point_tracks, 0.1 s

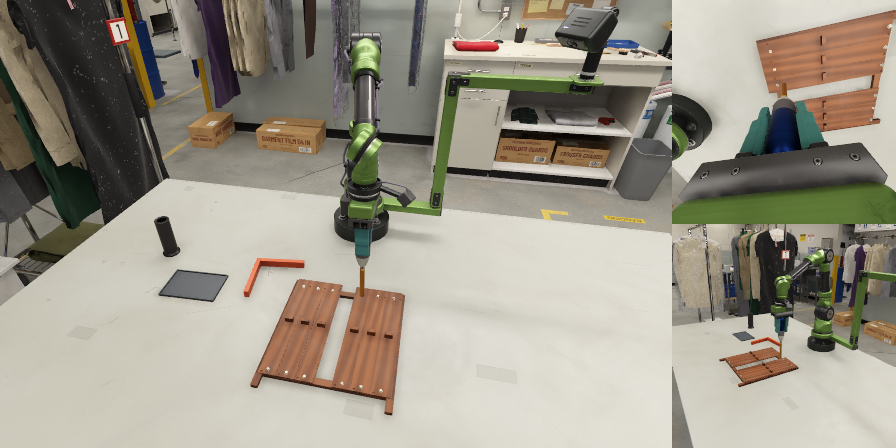R 61 44 843, 3 84 55, -22 54 -81, 34. Camera 691, -2 -83 -56
0: (363.1, 194.8, 0.777)
1: (364.7, 236.0, 0.865)
2: (360.8, 250.4, 0.821)

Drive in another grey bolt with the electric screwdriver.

0: (363.5, 193.9, 0.780)
1: (364.7, 236.3, 0.863)
2: (361.4, 248.0, 0.828)
